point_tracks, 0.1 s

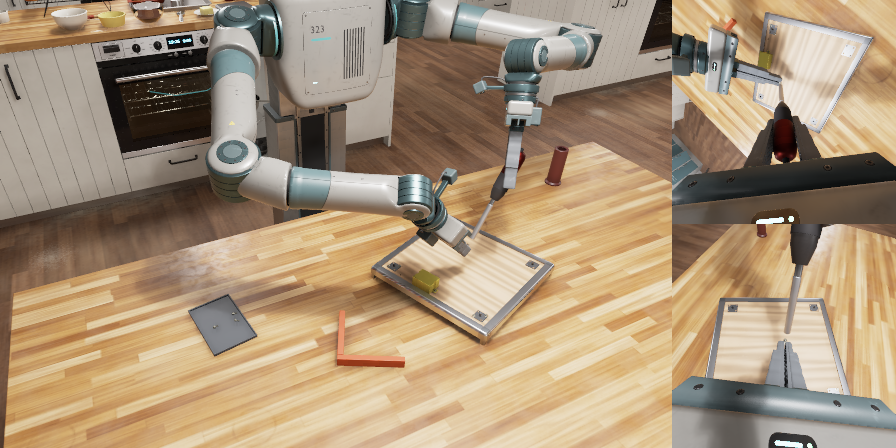R 281 55 1149, 54 40 74, 57 48 -67, 2. L 371 -90 1109, -7 98 19, 28 -16 95, 32. Camera 820, 0 -81 -58
0: (440.8, 226.1, 1.060)
1: (457.9, 245.2, 1.156)
2: (465.1, 250.2, 1.141)
10: (515.6, 124.3, 1.086)
11: (507.7, 180.2, 1.133)
12: (508.5, 182.2, 1.084)

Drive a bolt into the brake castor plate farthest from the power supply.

0: (438.3, 229.8, 1.059)
1: (459.6, 243.8, 1.155)
2: (466.3, 248.5, 1.141)
10: (515.6, 123.9, 1.086)
11: (507.7, 180.0, 1.128)
12: (508.4, 181.6, 1.088)
